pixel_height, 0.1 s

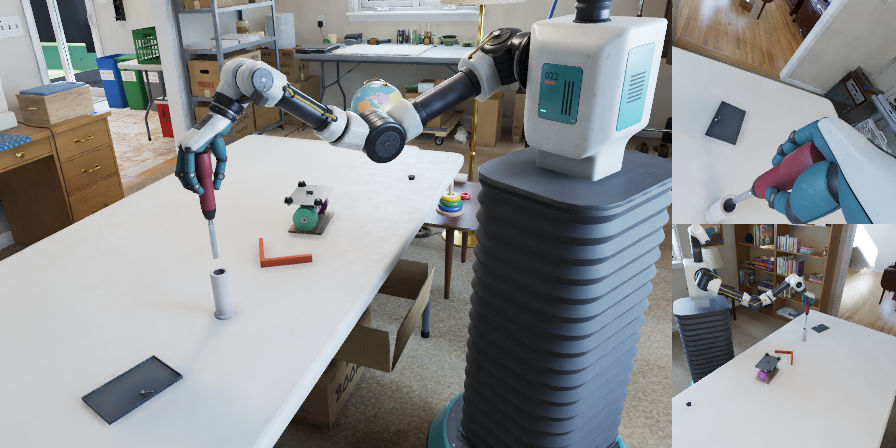R -270 379 1000, -2 100 -7, -81 -6 -58, 22, tips 16 28 124, 24 64 125, 7 66 125, -10 43 56, -22 42 51. Base. Camera 682, -2 43 90, 100 4 0

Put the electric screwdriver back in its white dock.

R206190290500500500485t501521493i498491497m499488495r500499501l500500500 B500500500
